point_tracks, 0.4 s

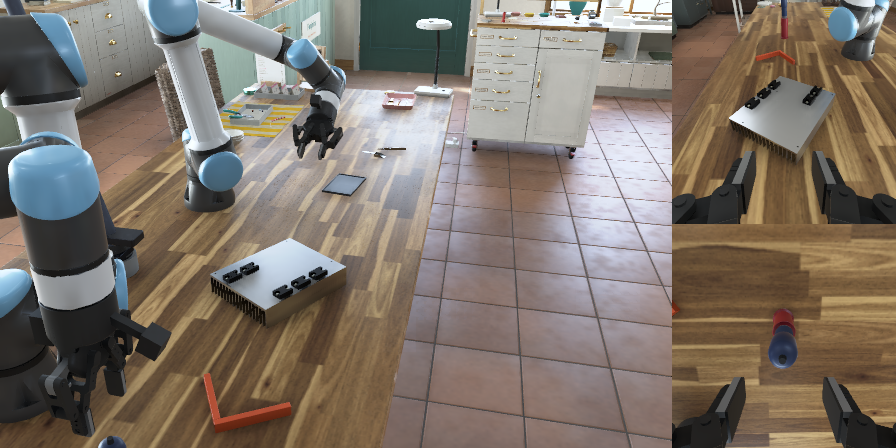R -272 203 705, -1 90 45, -23 43 -87, 60. L -62 -188 1566, -19 79 -58, -98 -9 20, 44. Camera 781, 0 -89 -46
0: (80.8, 312.5, 0.652)
1: (117.2, 376.4, 0.740)
2: (77.9, 423.8, 0.670)
10: (320.4, 117.4, 1.636)
11: (298.7, 148.8, 1.572)
12: (323.0, 150.5, 1.559)

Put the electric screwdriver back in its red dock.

done
